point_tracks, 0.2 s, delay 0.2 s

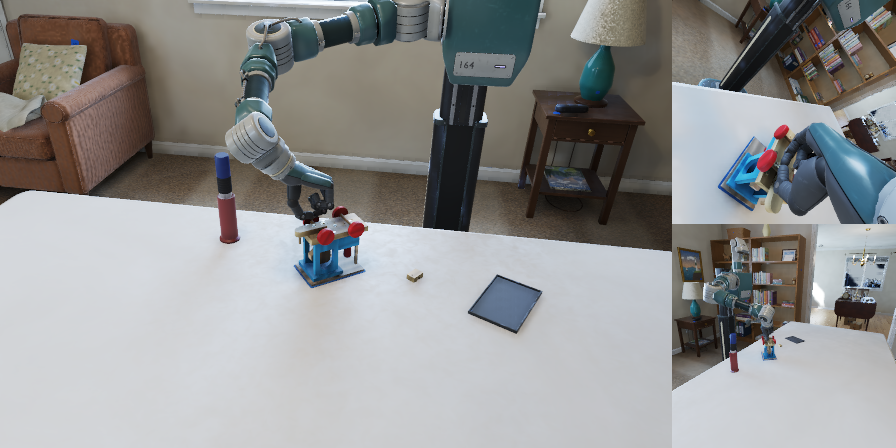R -42 -8 1072, 13 92 37, 86 -29 42, 0, tips 18 38 106, 19 52 108, 6 44 70, -10 41 62, -22 40 56. Base. Camera 662, 1 -86 -51
0: (305.4, 161.8, 1.028)
1: (310.0, 220.5, 1.068)
2: (318.7, 217.6, 1.077)
3: (0.018, 0.038, 0.106)
4: (0.019, 0.052, 0.108)
5: (0.006, 0.044, 0.070)
6: (-0.010, 0.041, 0.062)
7: (-0.022, 0.040, 0.056)
base: (0.000, 0.000, 0.000)

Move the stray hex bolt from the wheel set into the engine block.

0: (305.1, 160.7, 1.026)
1: (309.6, 219.5, 1.066)
2: (318.5, 216.6, 1.075)
3: (0.018, 0.039, 0.106)
4: (0.019, 0.051, 0.107)
7: (-0.021, 0.040, 0.056)
